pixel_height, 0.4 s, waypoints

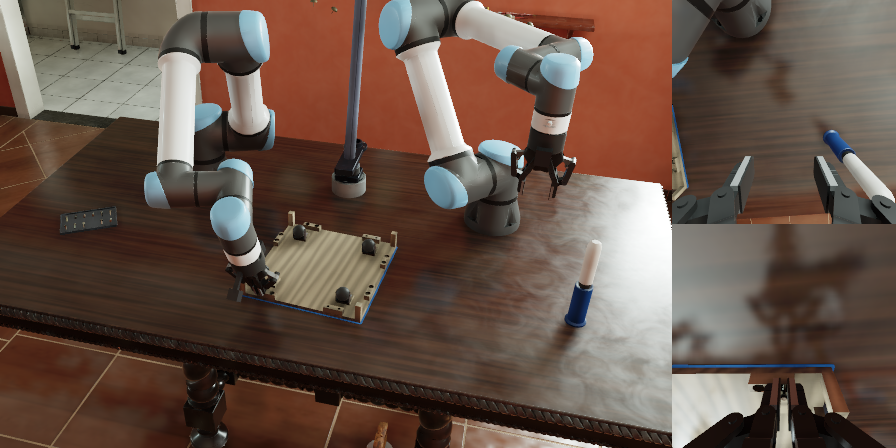R -174 1026 1257, 12 93 35, -94 0 33, 6. L 448 799 1325, 0 100 0, 94 0 -33, 56. Camera 1075, 0 56 83, 100 -1 0

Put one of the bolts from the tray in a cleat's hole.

R257286046500500500515 L536187276
